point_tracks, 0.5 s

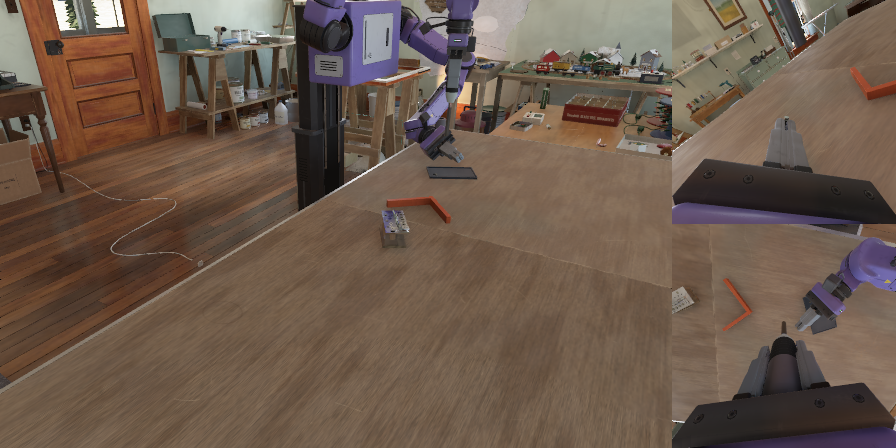R 315 -383 1248, 0 89 45, 22 -44 87, 34. L 362 -201 1381, 46 55 -70, -73 68 5, 2. Base. Camera 524, 0 -89 -45
0: (457.3, 32.8, 1.194)
1: (451.8, 82.5, 1.224)
2: (451.8, 79.1, 1.271)
10: (431.9, 138.7, 1.465)
11: (453.6, 158.0, 1.381)
12: (459.0, 153.0, 1.380)
base: (0.000, 0.000, 0.000)

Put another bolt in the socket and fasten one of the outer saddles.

0: (457.2, 32.3, 1.193)
1: (451.8, 81.0, 1.238)
2: (451.8, 79.7, 1.256)
10: (435.4, 139.4, 1.467)
11: (447.4, 155.3, 1.367)
12: (453.6, 152.4, 1.366)
